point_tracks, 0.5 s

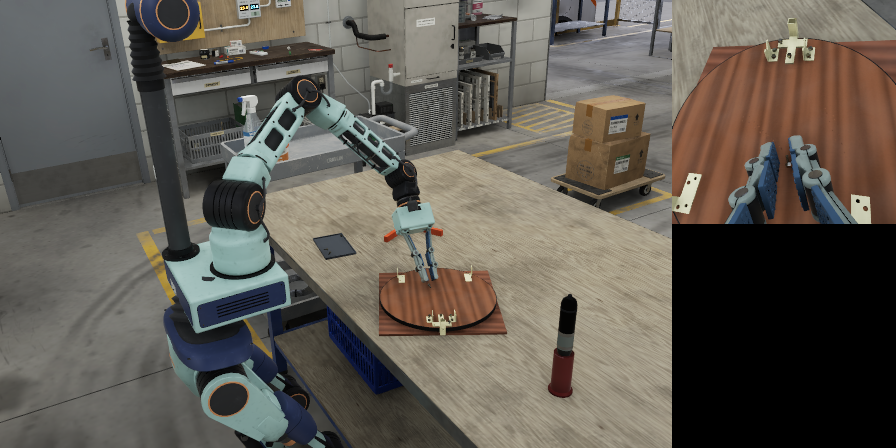R 240 128 1663, 23 94 -26, -96 17 -23, 14. Base. Camera 1635, -6 -91 -41
0: (415.2, 229.0, 1.695)
1: (433.4, 271.1, 1.667)
2: (421.2, 273.6, 1.659)
base: (0.000, 0.000, 0.000)

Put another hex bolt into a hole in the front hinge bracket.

0: (410.2, 243.9, 1.756)
1: (432.5, 275.6, 1.681)
2: (420.4, 278.1, 1.673)
